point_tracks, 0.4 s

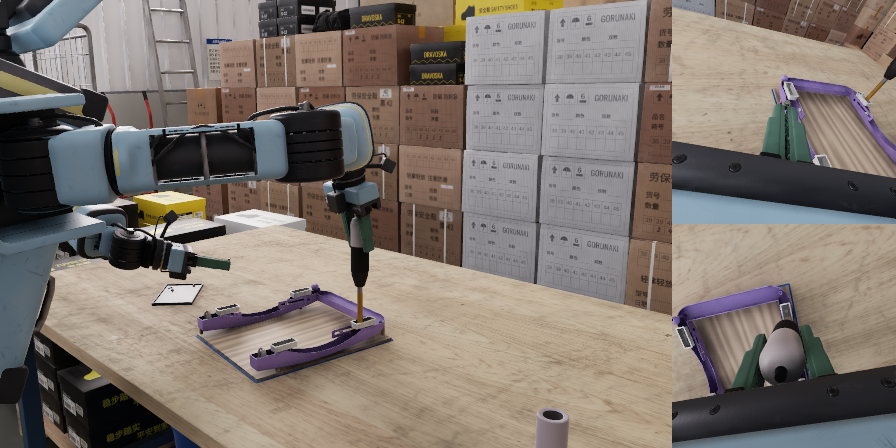R 47 36 1231, 19 92 33, 57 17 -80, 35. L -247 91 1426, 94 18 29, 27 10 -96, 2. Base. Camera 514, -2 -98 -22
0: (348.1, 182.6, 1.191)
1: (351.2, 239.2, 1.253)
2: (368.7, 244.7, 1.209)
10: (168.4, 255.0, 1.392)
11: (224.0, 264.7, 1.416)
12: (222.9, 263.2, 1.437)
base: (0.000, 0.000, 0.000)

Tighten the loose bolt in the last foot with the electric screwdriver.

0: (348.1, 182.3, 1.191)
1: (356.6, 240.6, 1.239)
2: (362.9, 242.6, 1.223)
10: (168.9, 255.6, 1.391)
11: (224.6, 264.5, 1.413)
12: (224.0, 262.1, 1.432)
